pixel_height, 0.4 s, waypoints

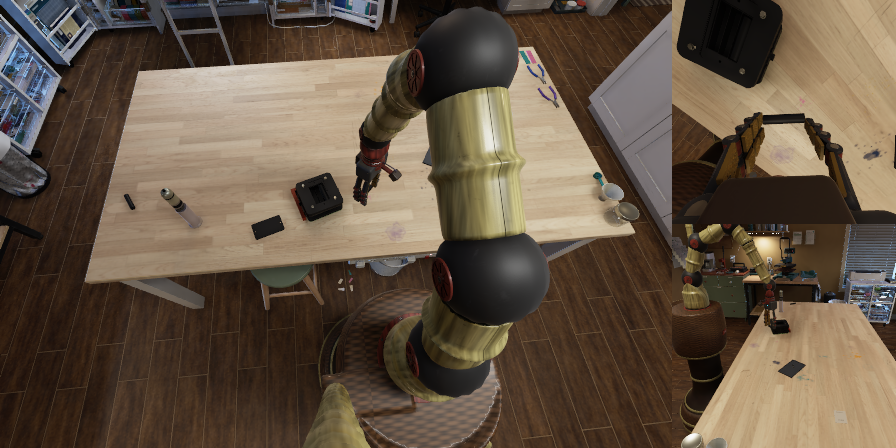R 106 856 513, 2 100 0, 61 -1 79, 66. Base. Camera 980, 0 91 42, 100 0 0

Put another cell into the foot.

R337187123499432502491 B500500500
